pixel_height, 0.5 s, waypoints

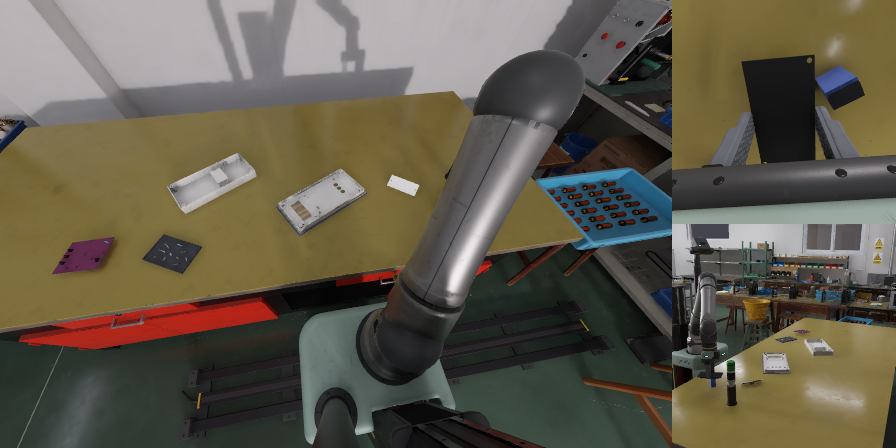R 437 545 496, 0 100 -1, -84 -1 -54, 58. Base. Camera 644, 0 83 55, 100 0 0

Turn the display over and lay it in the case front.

R436186117499421501490 B500500500
